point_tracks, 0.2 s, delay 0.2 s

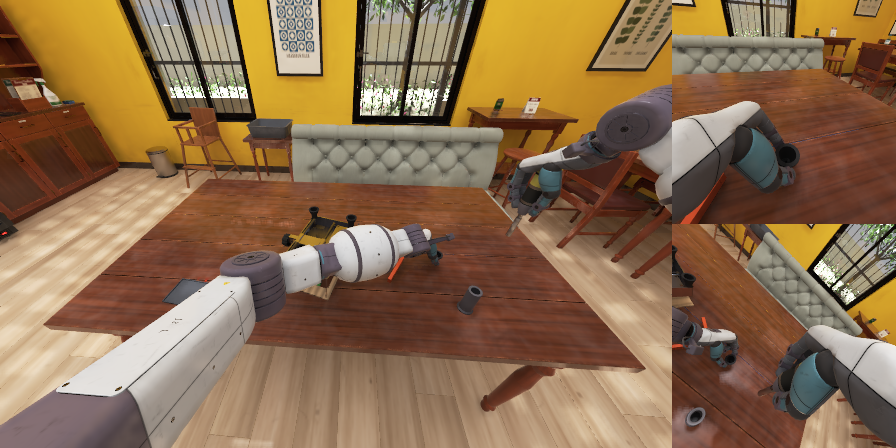R 495 -51 584, 11 82 57, -8 -56 82, 22, tips 21 31 152, 33 74 153, 8 73 154. L 370 122 848, 54 68 49, -7 62 -78, 13, tips 21 -33 153, 24 -77 155, 9 -55 79. Base. Head 0 38. Camera 663, 0 -79 -62
0: (544.3, 158.2, 0.516)
1: (531.5, 207.5, 0.566)
2: (518.8, 199.5, 0.601)
3: (0.021, 0.031, 0.152)
4: (0.033, 0.074, 0.153)
5: (0.008, 0.073, 0.154)
10: (421.4, 234.4, 0.789)
11: (433.9, 258.5, 0.835)
12: (431.6, 252.1, 0.860)
13: (0.021, -0.033, 0.153)
14: (0.024, -0.077, 0.155)
15: (0.009, -0.055, 0.079)
base: (0.000, 0.000, 0.000)
head: (0.000, 0.664)

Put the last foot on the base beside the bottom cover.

0: (544.6, 157.6, 0.514)
1: (529.4, 205.6, 0.571)
2: (521.1, 200.4, 0.594)
3: (0.023, 0.051, 0.146)
4: (0.031, 0.062, 0.149)
5: (0.008, 0.067, 0.151)
10: (413.1, 224.8, 0.762)
11: (426.1, 249.6, 0.810)
12: (425.0, 245.8, 0.826)
13: (0.022, -0.044, 0.151)
14: (0.025, -0.065, 0.152)
head: (-0.002, 0.666)
